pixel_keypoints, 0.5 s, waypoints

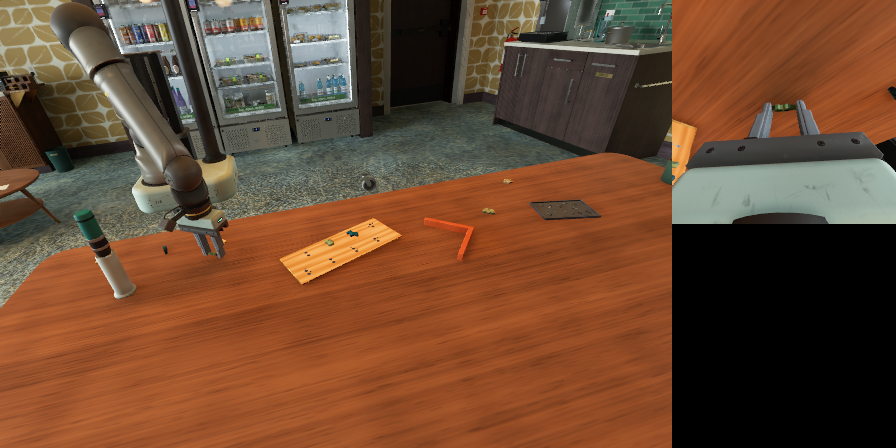R -317 70 860, 8 81 58, -95 -12 30, 34. Base. Camera 522, -8 -85 -53

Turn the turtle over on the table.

R351514466385550504370546502 B500500500
